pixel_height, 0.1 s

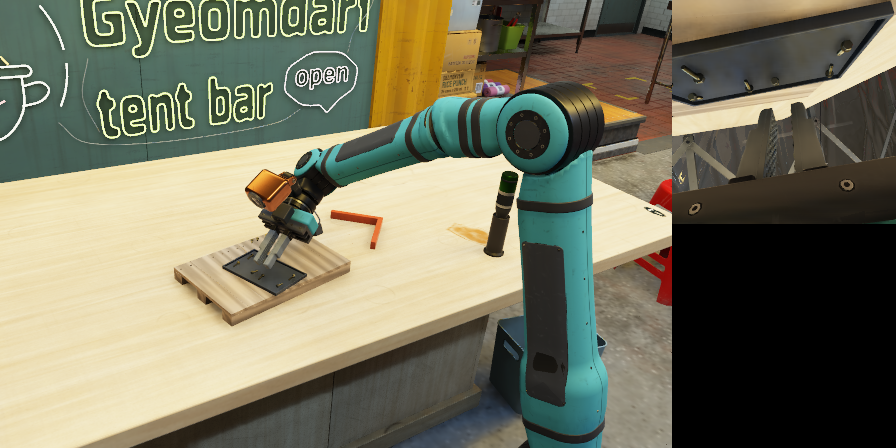R -99 655 1054, -43 57 -70, 85 0 -53, 14. Base. Camera 725, 3 47 88, 100 -7 0

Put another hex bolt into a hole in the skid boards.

R263261066 B500500500
